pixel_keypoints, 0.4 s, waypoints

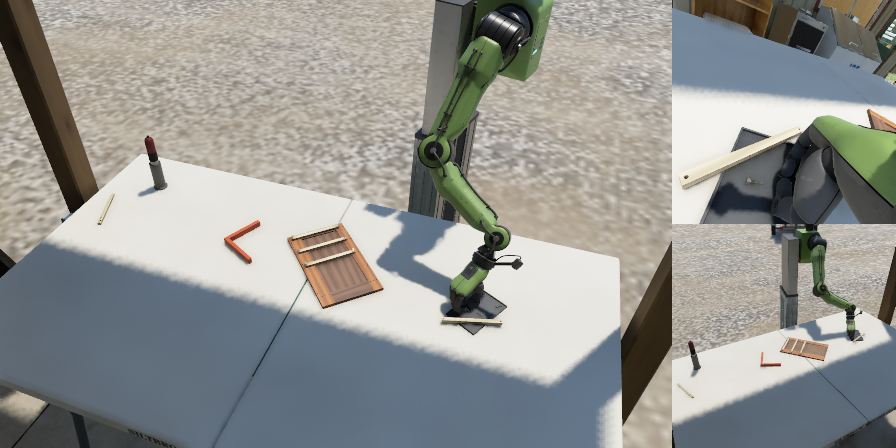R 361 240 1561, 8 84 53, -88 30 -36, 0, tips 18 37 106, 19 57 108, 7 43 74, -10 40 66. Base. Camera 1197, -1 -76 -65

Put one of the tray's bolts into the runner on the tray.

R631575500631626499626629499t500503500i500494500m500500499r500500500 B500500500
